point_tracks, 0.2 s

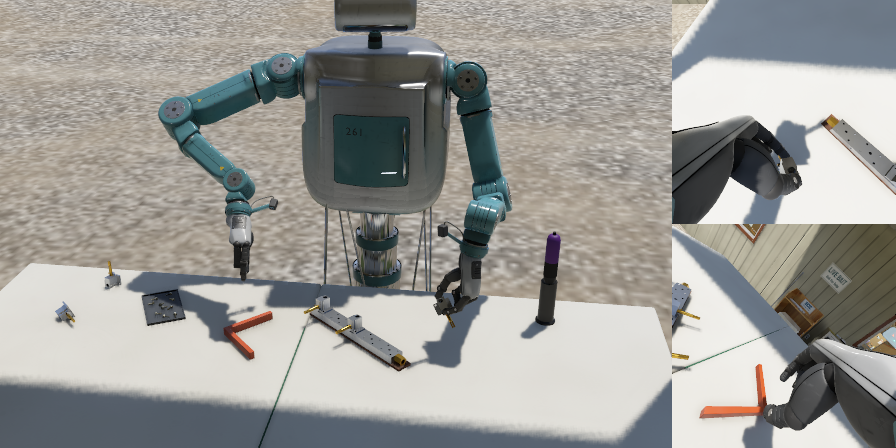R -222 116 1936, 2 97 23, 0 23 -97, 25, tips 15 19 124, 15 74 126, 7 44 74. L 250 182 1853, -54 57 62, -38 -82 42, 13, tips 16 -28 124, 16 -67 125, 7 -45 63. Base. Camera 1841, -2 -90 -43
0: (241.1, 222.9, 1.908)
1: (244.6, 268.3, 1.958)
2: (242.6, 273.7, 1.914)
3: (0.015, 0.019, 0.124)
4: (0.015, 0.074, 0.126)
5: (0.007, 0.044, 0.074)
10: (476.0, 274.2, 1.778)
11: (439.4, 295.3, 1.860)
12: (445.5, 307.4, 1.846)
13: (0.016, -0.028, 0.124)
14: (0.016, -0.067, 0.125)
15: (0.007, -0.045, 0.063)
base: (0.000, 0.000, 0.000)

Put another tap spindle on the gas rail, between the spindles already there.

0: (240.8, 222.8, 1.908)
1: (244.3, 268.2, 1.958)
2: (242.3, 273.6, 1.915)
3: (0.015, 0.020, 0.124)
4: (0.015, 0.075, 0.126)
5: (0.007, 0.044, 0.073)
10: (456.6, 278.0, 1.780)
11: (422.1, 295.1, 1.868)
12: (423.7, 303.0, 1.859)
13: (0.017, -0.040, 0.121)
14: (0.017, -0.056, 0.122)
15: (0.007, -0.045, 0.062)
